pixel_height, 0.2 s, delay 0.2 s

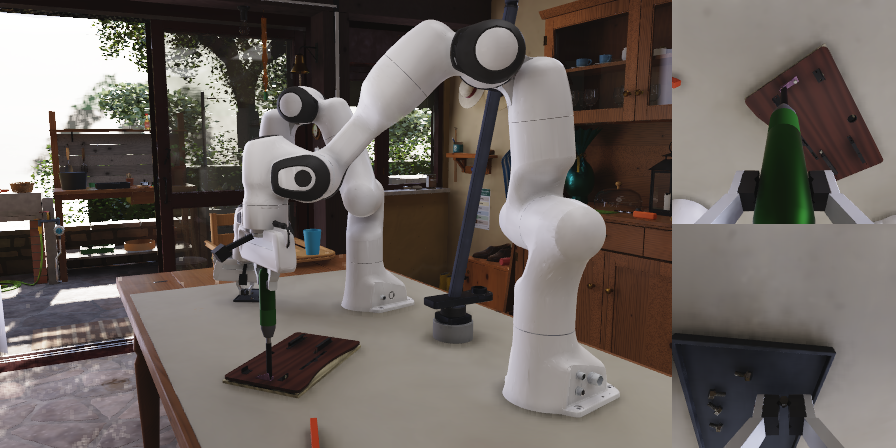R -296 461 1792, -9 99 5, -99 -8 -7, 6. L -140 269 1117, -1 100 -2, -50 1 86, 33. Camera 487, 0 14 99, 100 1 0

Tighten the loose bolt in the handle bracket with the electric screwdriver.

R248292021500500500499 L266280220500500500467
